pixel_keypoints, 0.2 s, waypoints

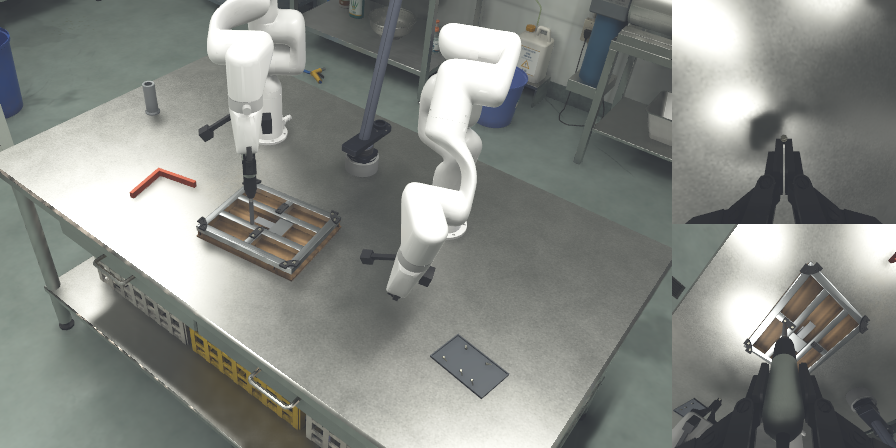R -203 -148 1602, -4 76 65, -16 -65 75, 31. L 141 151 1592, -18 53 83, 32 -76 56, 2. Camera 1989, 3 -75 -66

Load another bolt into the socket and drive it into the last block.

R410338500413408507412400492 L564557511544577512541584515
